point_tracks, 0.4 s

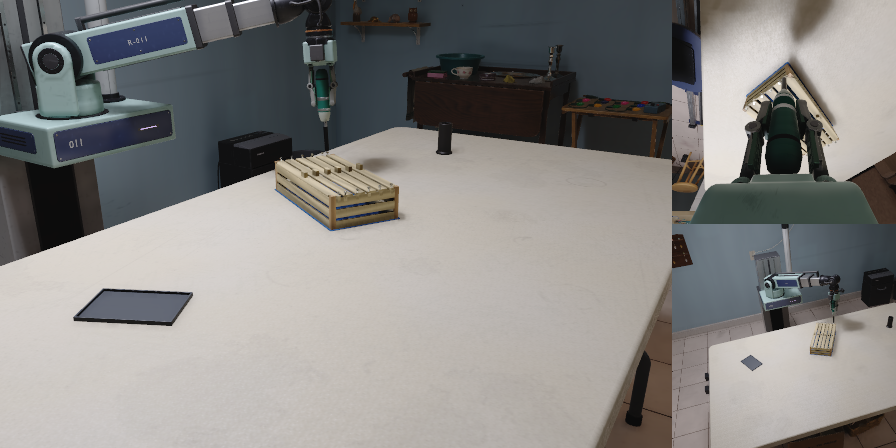R -30 -299 1511, 6 96 28, 98 -1 -17, 30. Base. Camera 449, -1 -94 -35
0: (319.0, 46.4, 1.477)
1: (312.2, 98.9, 1.515)
2: (332.8, 97.9, 1.506)
base: (0.000, 0.000, 0.000)

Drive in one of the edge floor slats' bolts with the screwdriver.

0: (319.1, 48.8, 1.478)
1: (318.4, 100.8, 1.513)
2: (326.8, 100.4, 1.510)
